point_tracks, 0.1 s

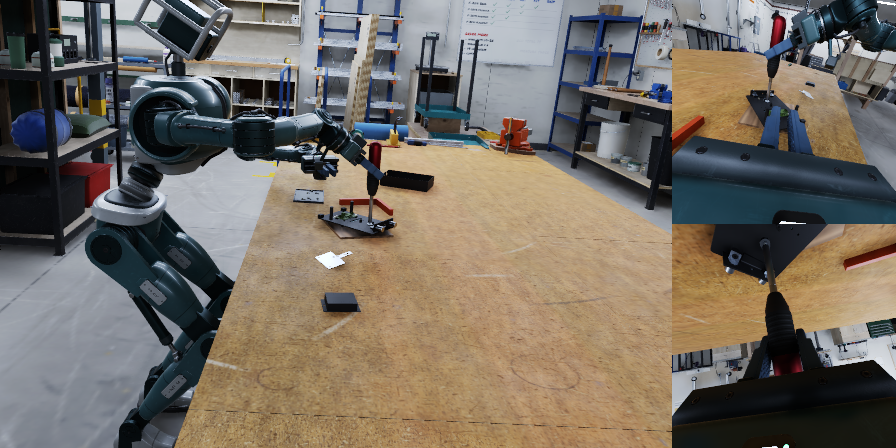R 108 -137 1620, 74 58 33, -19 -30 94, 34. L -18 -154 1821, 34 35 -87, -94 6 -34, 12. Base. Camera 511, 6 -95 -30
0: (342.3, 143.6, 1.580)
1: (378.0, 173.9, 1.595)
2: (373.0, 169.6, 1.645)
10: (316.5, 161.5, 1.926)
11: (324.0, 171.8, 1.816)
12: (334.1, 171.5, 1.827)
base: (0.000, 0.000, 0.000)

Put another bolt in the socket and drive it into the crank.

0: (342.0, 144.0, 1.580)
1: (376.0, 172.9, 1.611)
2: (374.1, 171.2, 1.629)
